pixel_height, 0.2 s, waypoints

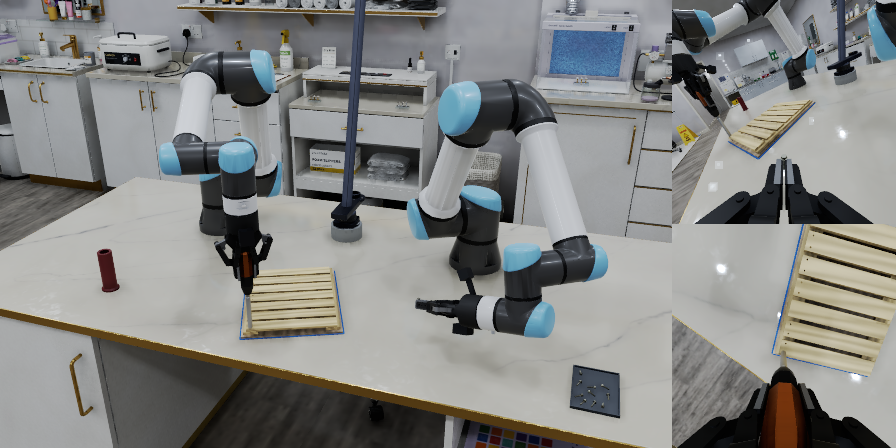R -222 721 1356, 0 100 -1, 95 0 31, 31. L 198 808 1328, -77 22 60, 63 38 68, 2. Camera 905, -1 41 91, 100 2 0

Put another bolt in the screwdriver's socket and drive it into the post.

R245270179501500500490 L397297099544488489498
